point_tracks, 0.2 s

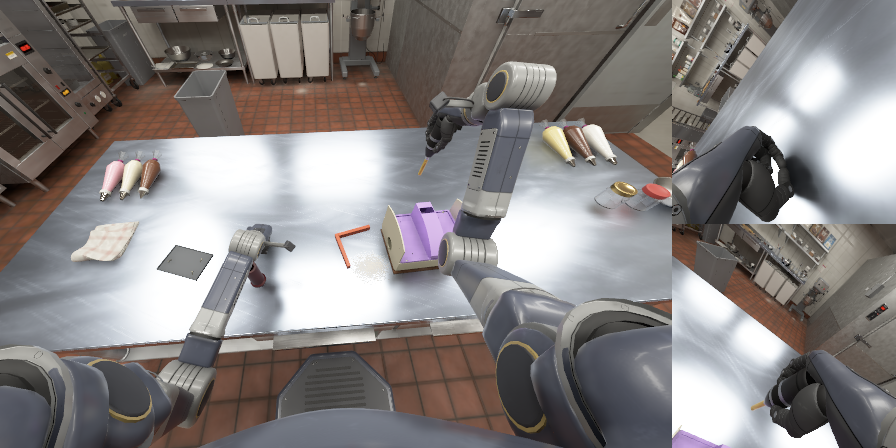R 257 -211 584, -1 48 88, -7 -88 47, 27, tips 15 27 124, 23 69 125, 6 69 124, -10 43 56, -22 41 51. L -245 80 784, -18 57 80, 2 81 -58, 0, tips 18 -40 105, 19 -54 107, 6 -44 65, -10 -42 57, -22 -41 52. Base. Camera 675, 0 -59 -80
0: (455.9, 97.5, 0.479)
1: (436.2, 148.6, 0.573)
2: (431.1, 135.7, 0.596)
3: (0.015, 0.027, 0.124)
4: (0.023, 0.069, 0.125)
5: (0.006, 0.069, 0.124)
6: (-0.010, 0.043, 0.056)
7: (-0.022, 0.041, 0.051)
10: (262.6, 226.6, 0.689)
11: (264.7, 248.3, 0.779)
12: (265.6, 243.3, 0.790)
13: (0.018, -0.040, 0.105)
14: (0.019, -0.054, 0.107)
15: (0.006, -0.044, 0.065)
16: (-0.010, -0.042, 0.057)
17: (-0.022, -0.041, 0.052)
base: (0.000, 0.000, 0.000)

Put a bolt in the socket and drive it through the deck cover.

0: (456.2, 96.9, 0.478)
1: (435.6, 146.2, 0.575)
2: (432.1, 137.3, 0.591)
3: (0.019, 0.056, 0.113)
4: (0.021, 0.054, 0.121)
5: (0.006, 0.055, 0.119)
7: (-0.021, 0.041, 0.052)
10: (261.6, 224.6, 0.681)
11: (263.7, 246.8, 0.771)
12: (264.6, 241.8, 0.782)
13: (0.018, -0.042, 0.104)
14: (0.020, -0.052, 0.106)
15: (0.006, -0.045, 0.065)
16: (-0.011, -0.041, 0.058)
17: (-0.021, -0.040, 0.052)
